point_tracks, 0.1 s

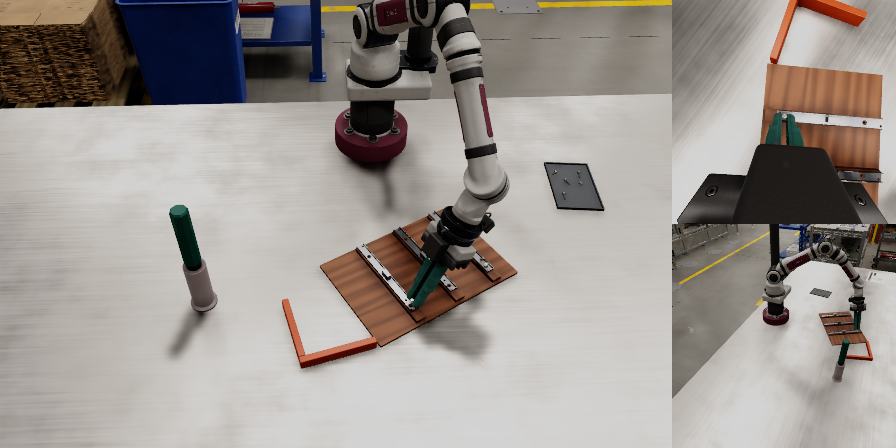R 140 126 980, -36 78 50, -51 -62 59, 6. Camera 1591, 0 -70 -72
0: (447.9, 242.5, 0.920)
1: (420.3, 300.7, 0.972)
2: (411.3, 290.2, 0.988)

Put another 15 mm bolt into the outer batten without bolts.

0: (446.8, 243.5, 0.922)
1: (418.3, 300.3, 0.976)
2: (411.4, 292.2, 0.988)
